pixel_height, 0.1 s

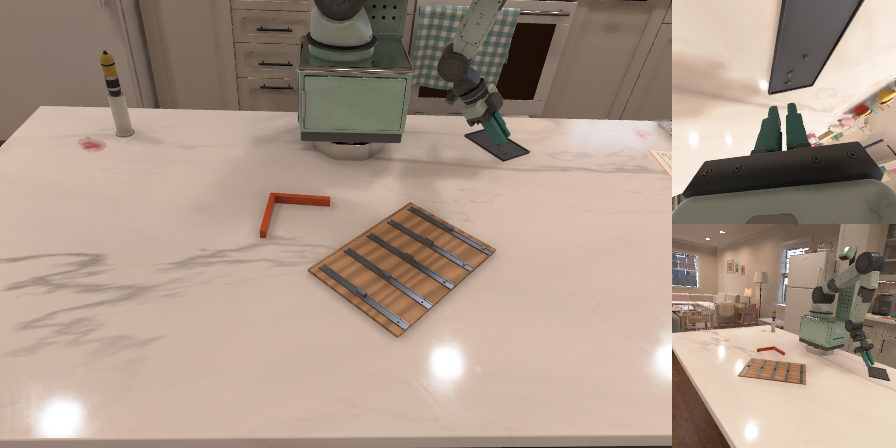R 436 585 1102, 64 76 -14, 56 -33 76, 13. Camera 649, 3 62 78, 100 -4 0

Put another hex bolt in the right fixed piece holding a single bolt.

R500132055477477495500
